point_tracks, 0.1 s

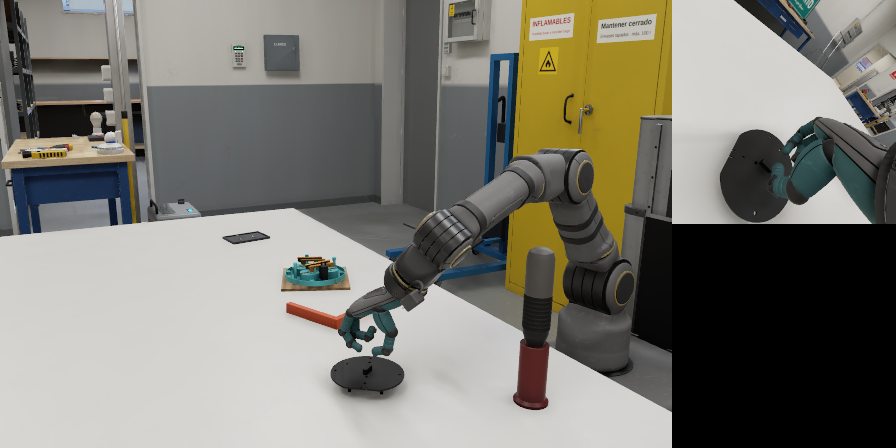R 47 194 906, 1 97 24, -86 -11 49, 7, tips 15 25 90, 15 54 91, 5 36 62. Base. Camera 448, -1 -97 -23
0: (367.0, 276.6, 0.878)
1: (374.8, 355.4, 0.899)
2: (358.4, 351.4, 0.913)
3: (0.015, 0.025, 0.090)
4: (0.015, 0.054, 0.091)
5: (0.005, 0.036, 0.062)
base: (0.000, 0.000, 0.000)

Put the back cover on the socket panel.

0: (367.2, 281.5, 0.879)
1: (375.0, 360.1, 0.901)
2: (358.7, 356.1, 0.914)
4: (0.014, 0.054, 0.091)
5: (0.005, 0.036, 0.063)
